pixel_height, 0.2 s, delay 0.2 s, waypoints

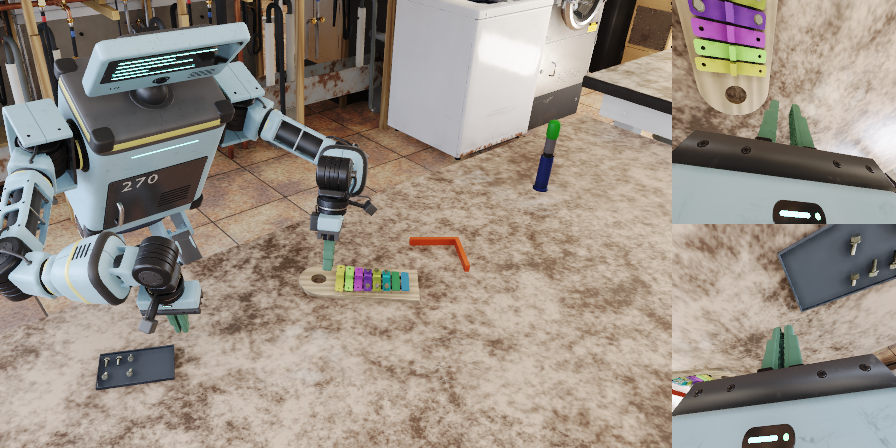R -287 837 956, 6 95 30, -100 6 -1, 4. L 4 809 1143, -5 97 -25, -11 -25 -96, 16. Base. Camera 915, 1 53 85, 100 -3 0

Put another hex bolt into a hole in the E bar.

R221302099523511500496 L303254135483505502500 B500501500
